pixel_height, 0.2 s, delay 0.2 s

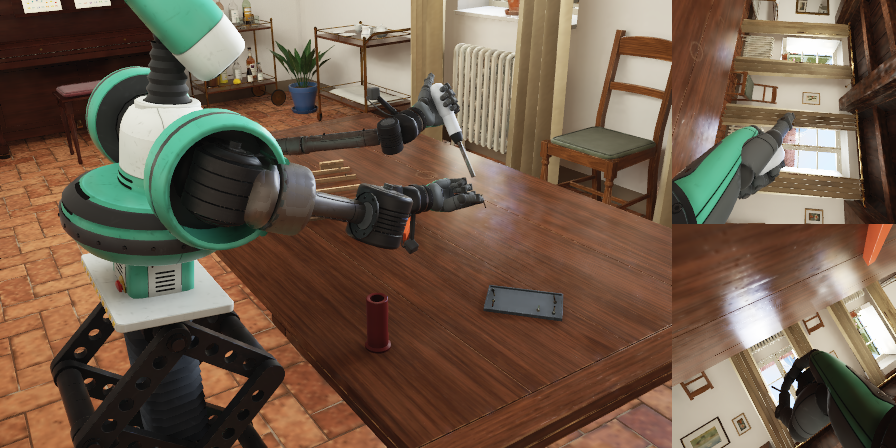R 309 566 1355, 97 -17 -16, 22 41 88, 0, tips 18 41 106, 19 54 108, 7 46 62, -10 43 56, -22 42 51. L 265 333 1492, 81 -58 8, -16 -35 -92, 0, tips 68 -94 79, 21 -36 78, 5 -29 67, -11 -27 63, -27 -33 69. Base. Camera 706, -2 41 91, 100 4 0

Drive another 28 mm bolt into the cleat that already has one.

R484192147489491496500t503514490i503485488m500500500r499499500l500500500 L459083367500500500500t496499502i501499495m500498494r500498495l500499497 B500500500
